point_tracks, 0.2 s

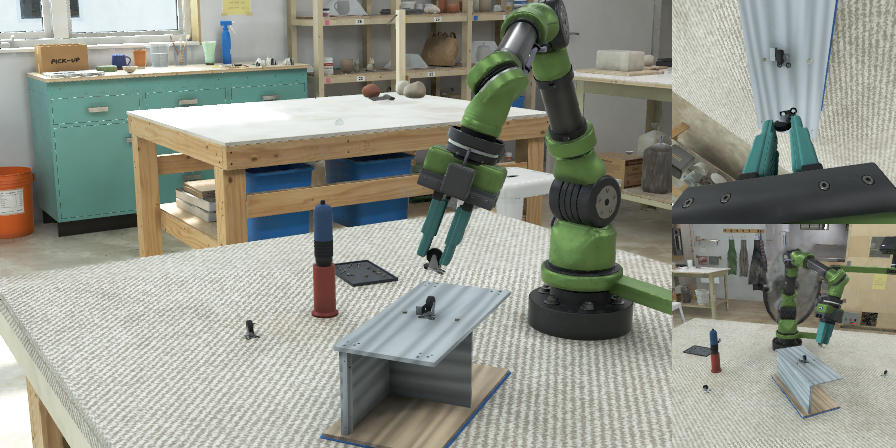R 124 32 1189, -31 92 23, 91 35 -21, 19. Camera 540, -2 -97 -23
0: (468.2, 158.1, 1.161)
1: (420.8, 243.4, 1.193)
2: (450.1, 254.7, 1.185)

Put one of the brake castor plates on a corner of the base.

0: (462.6, 156.6, 1.151)
1: (420.8, 246.7, 1.175)
2: (446.5, 253.5, 1.177)
